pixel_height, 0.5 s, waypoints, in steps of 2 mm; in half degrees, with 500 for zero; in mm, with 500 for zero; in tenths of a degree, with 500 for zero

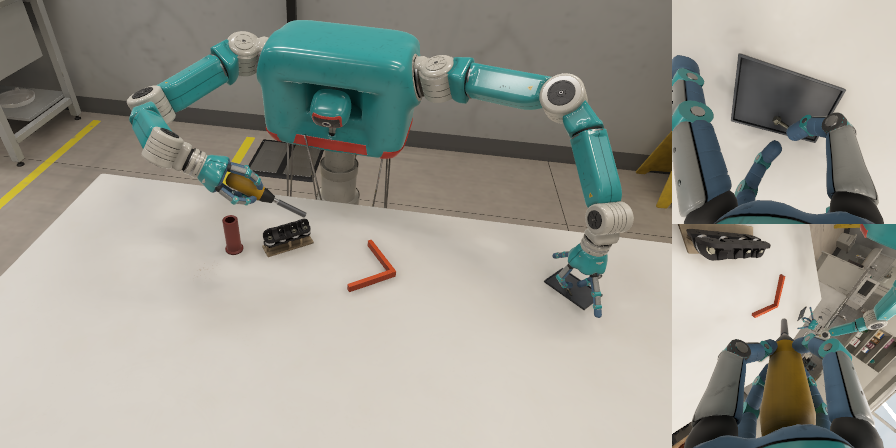R -173 653 891, 86 51 1, 50 -82 -28, 28, tips 0 -19 123, 21 0 122, 0 23 122, -21 0 122. L 595 859 803, -2 100 0, 99 2 15, 13, tips 0 14 111, 96 0 108, 0 -13 111, -96 0 108. Base. Camera 1649, 1 64 77, 100 -2 0

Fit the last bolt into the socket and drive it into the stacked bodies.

R253190498500500500485t501526484i465498476m502465478r534498477 L570292383500501500500t500500501i500500500m500500500r500500500 B500500500
